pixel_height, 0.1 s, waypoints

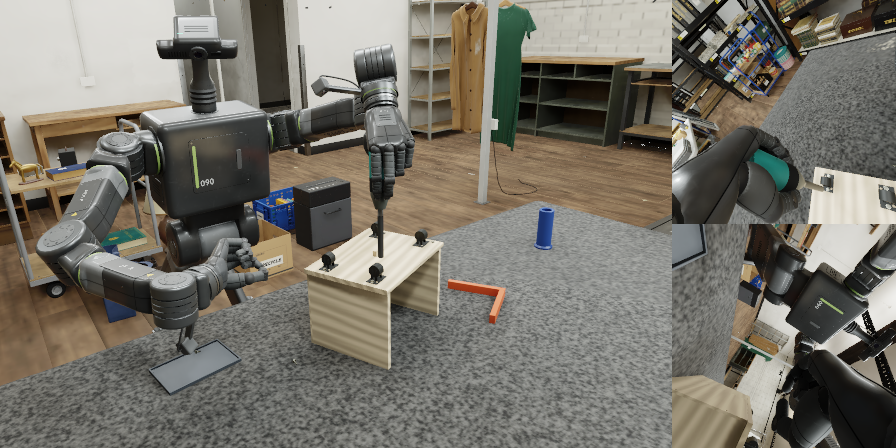R -151 418 893, 86 15 49, -48 -8 87, 2, tips 18 35 107, 18 59 108, 6 43 74, -10 40 66, -21 39 60. L 65 264 855, 2 100 1, -9 -1 100, 28, tips 15 -20 124, 24 -63 125, 7 -63 125, -11 -43 56, -22 -42 51. Base. Camera 600, -2 35 94, 100 4 0

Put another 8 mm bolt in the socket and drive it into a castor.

R265265183t500500500i500500500m500500500r500500499l500500500 L379187338500501500486t501475493i498511496m499511495r500500500l501501501 B500500500
